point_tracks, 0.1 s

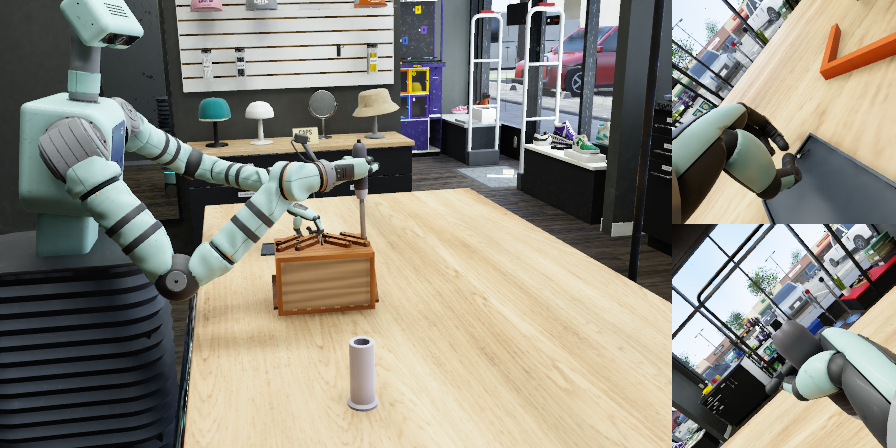R 68 -140 1395, 39 -30 87, 92 9 -38, 0, tips 11 48 97, 17 24 96, 5 35 64. L -68 50 1771, 15 97 18, -96 10 27, 0, tips 15 -30 91, 16 -49 92, 5 -37 62. Base. Camera 543, -3 -96 -27
0: (345.8, 170.7, 1.291)
1: (362.3, 157.5, 1.399)
2: (371.1, 158.0, 1.392)
3: (0.011, 0.048, 0.097)
4: (0.017, 0.024, 0.096)
5: (0.005, 0.035, 0.064)
10: (303.0, 198.1, 1.750)
11: (306.7, 241.7, 1.774)
12: (313.6, 241.0, 1.769)
13: (0.015, -0.030, 0.091)
14: (0.016, -0.049, 0.092)
15: (0.005, -0.037, 0.062)
base: (0.000, 0.000, 0.000)

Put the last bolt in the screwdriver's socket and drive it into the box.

0: (346.4, 173.1, 1.292)
1: (362.7, 159.2, 1.400)
2: (371.4, 159.7, 1.392)
3: (0.018, 0.058, 0.092)
4: (0.019, 0.017, 0.090)
5: (0.005, 0.035, 0.061)
10: (303.3, 198.3, 1.749)
11: (306.8, 241.8, 1.774)
12: (313.8, 241.1, 1.769)
13: (0.014, -0.031, 0.090)
14: (0.015, -0.049, 0.092)
